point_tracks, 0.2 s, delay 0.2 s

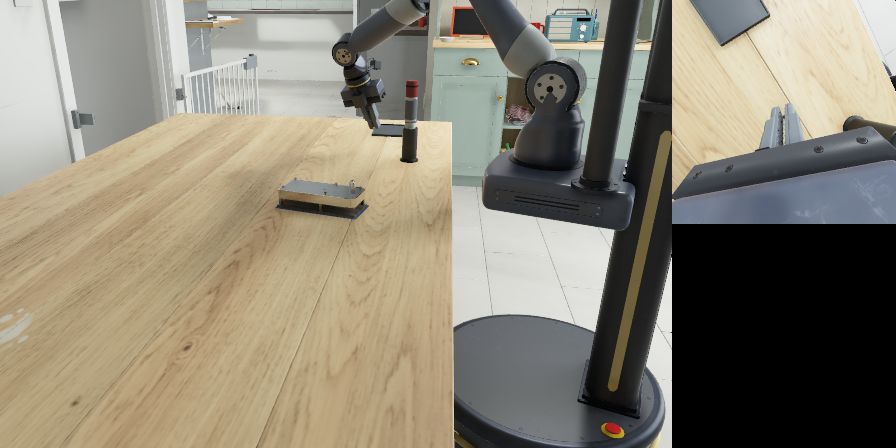R 107 -281 1627, 34 76 55, 87 -4 -49, 6. Base. Camera 429, 0 -93 -38
0: (359.4, 84.4, 1.561)
1: (368.9, 123.3, 1.633)
2: (377.3, 122.2, 1.621)
base: (0.000, 0.000, 0.000)

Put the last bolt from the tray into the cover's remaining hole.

0: (352.8, 93.2, 1.460)
1: (364.7, 129.8, 1.545)
2: (373.0, 128.3, 1.535)
